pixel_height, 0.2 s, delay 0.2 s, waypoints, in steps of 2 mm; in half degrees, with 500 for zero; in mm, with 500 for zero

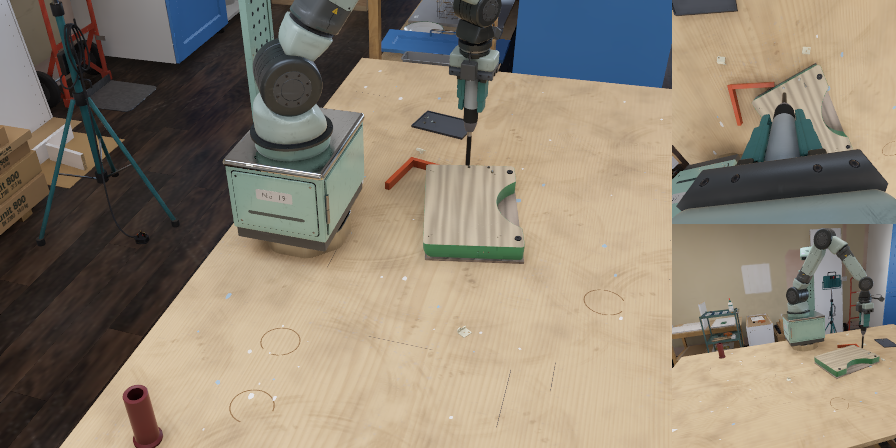R 263 778 1512, 1 100 3, 91 0 -42, 32. Camera 1749, -3 58 81, 100 5 0

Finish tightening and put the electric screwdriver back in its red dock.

R471103486499499500468
